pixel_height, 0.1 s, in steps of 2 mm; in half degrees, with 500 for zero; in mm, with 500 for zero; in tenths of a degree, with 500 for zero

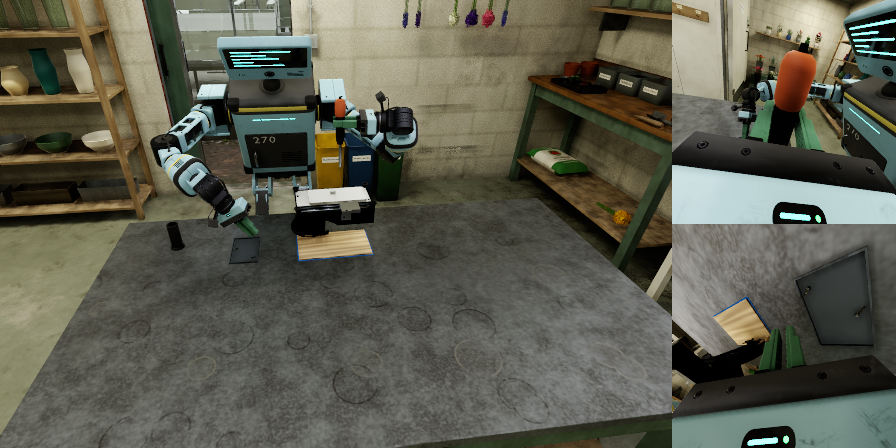R -284 736 1103, 55 83 8, -83 53 15, 8. L 2 397 1221, -100 0 -1, -1 0 100, 29. Base. Camera 1593, 0 54 84, 100 0 0

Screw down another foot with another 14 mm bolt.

R252235421516524516501 L349125589500503500472 B500500500
